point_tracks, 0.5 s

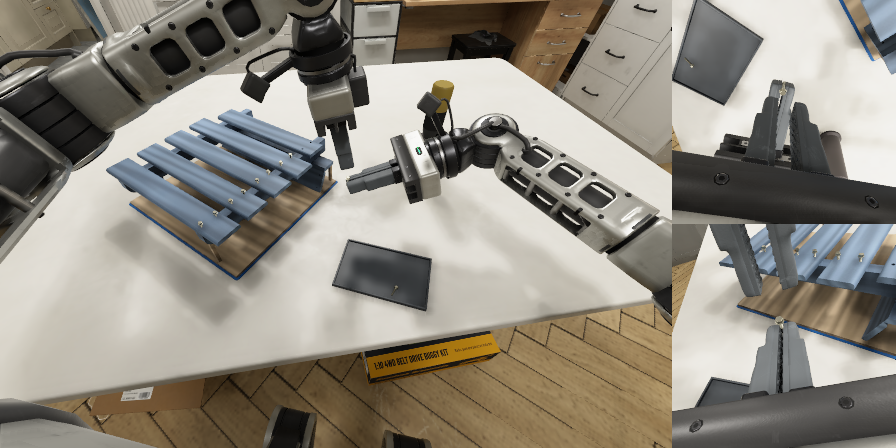R 30 -65 462, -94 27 21, -6 -75 66, 2. L 14 -100 424, 21 64 74, -7 -75 66, 12. Base. Head 11 49. Camera 411, 0 -66 -75
0: (428.7, 159.6, 0.437)
1: (354.5, 187.3, 0.455)
2: (353.0, 178.4, 0.470)
10: (324.9, 72.1, 0.335)
11: (343.2, 149.0, 0.434)
12: (345.2, 161.9, 0.413)
base: (0.000, 0.000, 0.000)
head: (0.193, 0.853)

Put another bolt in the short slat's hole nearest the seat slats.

0: (428.0, 159.5, 0.437)
1: (353.8, 186.9, 0.456)
2: (352.5, 178.7, 0.469)
10: (326.0, 81.3, 0.341)
11: (344.0, 155.0, 0.441)
12: (346.0, 167.9, 0.420)
